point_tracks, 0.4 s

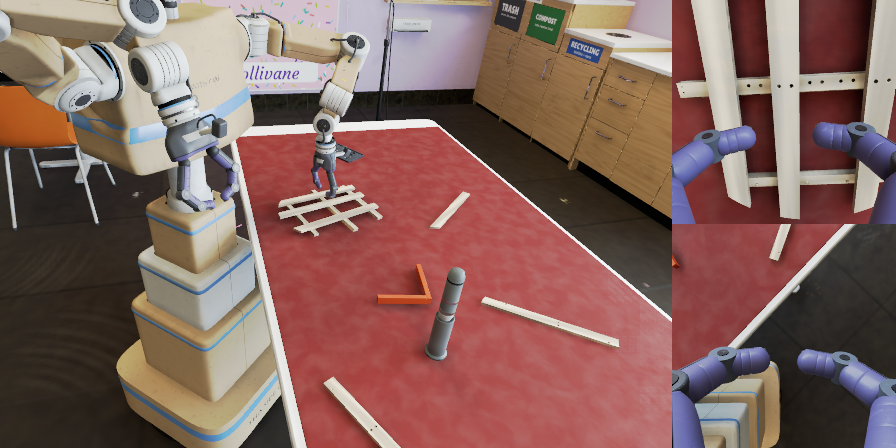R -198 -32 762, 31 89 34, -54 46 -70, 18, tips 0 -18 130, 0 17 131. L -40 -99 1407, -5 82 57, 52 51 -69, 38, tips 0 28 130, 0 -27 131. Base. Camera 758, 6 -83 -56
0: (189.5, 137.4, 0.721)
1: (227.0, 199.6, 0.776)
2: (210.8, 209.2, 0.749)
3: (0.000, -0.018, 0.130)
4: (0.000, 0.017, 0.131)
10: (323.8, 157.0, 1.339)
11: (327.2, 195.8, 1.387)
12: (317.9, 187.3, 1.427)
13: (0.000, 0.028, 0.130)
14: (0.000, -0.027, 0.131)
base: (0.000, 0.000, 0.000)

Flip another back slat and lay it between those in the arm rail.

0: (189.6, 137.2, 0.721)
1: (227.0, 199.5, 0.776)
2: (210.9, 209.0, 0.749)
3: (0.000, -0.017, 0.130)
4: (0.000, 0.018, 0.131)
10: (327.5, 140.7, 1.304)
11: (333.1, 181.2, 1.347)
12: (323.4, 174.0, 1.389)
